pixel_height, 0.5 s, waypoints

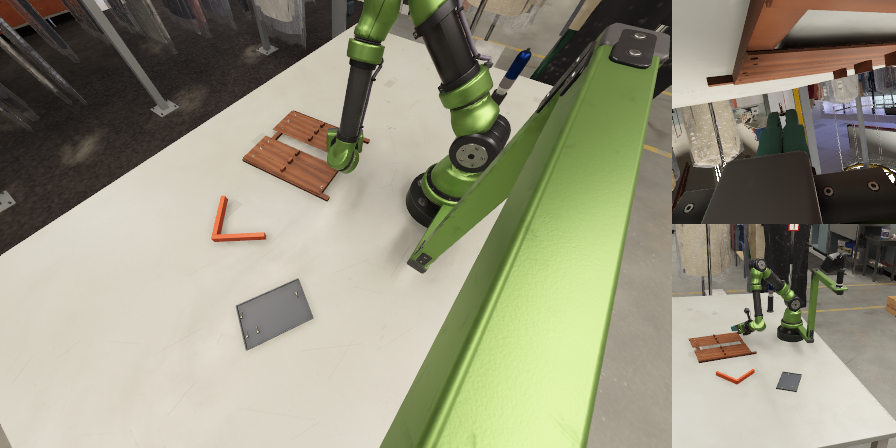R 31 463 577, 7 39 92, -100 0 7, 6. Camera 528, 0 88 48, 100 0 0

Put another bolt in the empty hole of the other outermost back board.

R348129050507503500494
